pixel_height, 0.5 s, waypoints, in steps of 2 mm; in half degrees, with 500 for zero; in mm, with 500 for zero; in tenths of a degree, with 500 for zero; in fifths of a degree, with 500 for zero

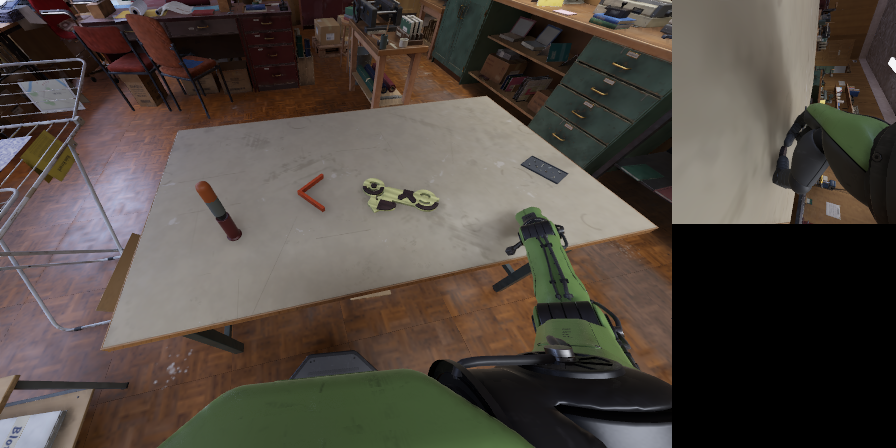R 674 620 433, 80 60 4, -4 0 100, 8, tips 17 31 107, 18 63 107, 6 45 63, -10 43 56. Base. Head -5 54. Camera 1384, 0 81 59, 100 0 0

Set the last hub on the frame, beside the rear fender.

R535226385513514514492t501506497i501494498m500500500r499499499 B500500500
